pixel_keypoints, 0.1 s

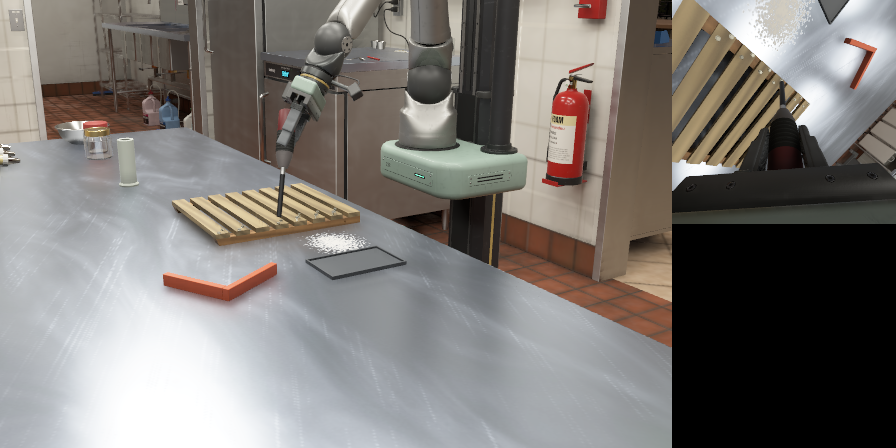R -97 -159 1469, -41 91 -9, -15 -16 -97, 35. Base. Camera 455, 0 -95 -30

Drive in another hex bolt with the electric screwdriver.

R477282481456369488450364494 B500500500
